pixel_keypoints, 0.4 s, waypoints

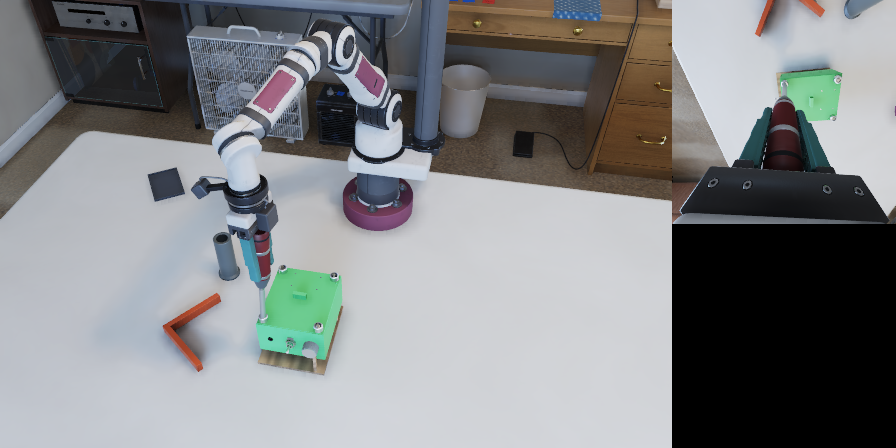R -127 72 1079, 7 77 63, 41 -60 69, 34. Camera 1787, -3 -73 -68

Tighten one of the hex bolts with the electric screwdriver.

R414481502419575505432551499
